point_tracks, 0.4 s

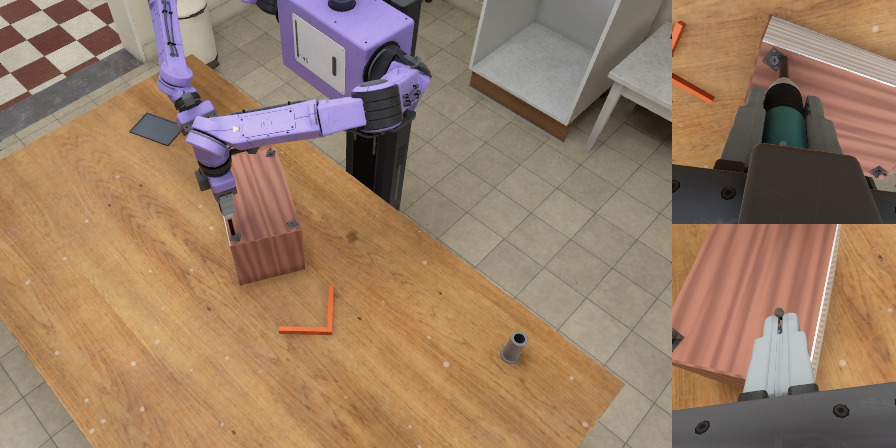R -309 -186 1523, 48 87 9, -81 48 -34, 2. L -251 -48 1340, 0 59 81, -41 -73 54, 31. Base. Camera 2122, 0 -59 -81
0: (191.4, 109.2, 1.513)
1: (218.5, 148.8, 1.527)
2: (211.1, 152.5, 1.519)
10: (215.6, 166.4, 1.244)
11: (220.6, 194.0, 1.354)
12: (227.7, 210.1, 1.327)
base: (0.000, 0.000, 0.000)

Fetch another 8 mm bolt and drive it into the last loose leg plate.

0: (191.1, 109.5, 1.513)
1: (218.0, 149.2, 1.526)
2: (211.2, 152.7, 1.519)
10: (214.5, 163.2, 1.234)
11: (221.8, 195.8, 1.337)
12: (224.6, 202.2, 1.326)
